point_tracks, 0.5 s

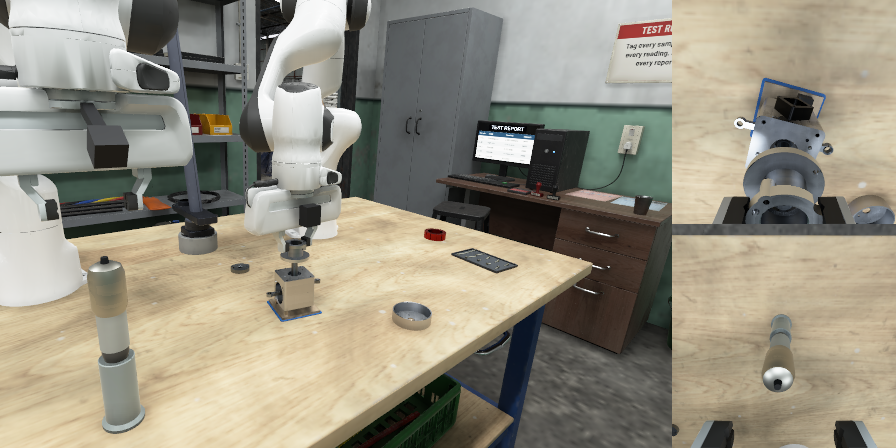R -249 -22 404, -5 96 28, -75 15 -64, 62. L -77 35 749, -5 96 28, 73 -16 67, 41. Camera 389, 5 -96 -28
0: (75.5, 76.8, 0.370)
1: (134.8, 197.0, 0.430)
2: (42.7, 206.4, 0.377)
10: (295.5, 179.0, 0.715)
11: (306.8, 238.5, 0.770)
12: (281.3, 244.7, 0.729)

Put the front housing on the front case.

0: (75.4, 76.8, 0.370)
1: (134.7, 197.0, 0.430)
2: (42.6, 206.4, 0.377)
10: (295.3, 186.0, 0.719)
11: (304.6, 245.2, 0.770)
12: (283.3, 250.6, 0.736)
